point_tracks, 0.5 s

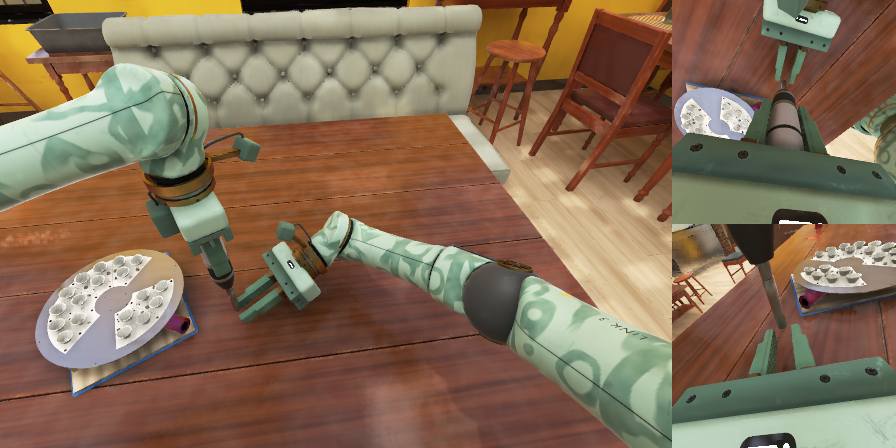R -156 144 559, -80 58 -15, -55 -60 58, 20. L -165 45 451, 1 70 72, 55 59 -59, 32. Base. Head -8 46. Camera 1304, 0 -70 -72
0: (301.0, 265.0, 0.577)
1: (248.5, 316.5, 0.547)
2: (239.4, 298.8, 0.570)
10: (185.7, 188.0, 0.365)
11: (221.5, 268.4, 0.435)
12: (208.7, 243.5, 0.466)
base: (0.000, 0.000, 0.000)
head: (-0.140, 0.796)

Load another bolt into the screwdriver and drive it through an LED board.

0: (306.0, 261.1, 0.577)
1: (254.3, 312.7, 0.548)
2: (244.7, 295.2, 0.571)
10: (176.5, 182.0, 0.361)
11: (213.5, 261.4, 0.434)
12: (202.4, 241.9, 0.459)
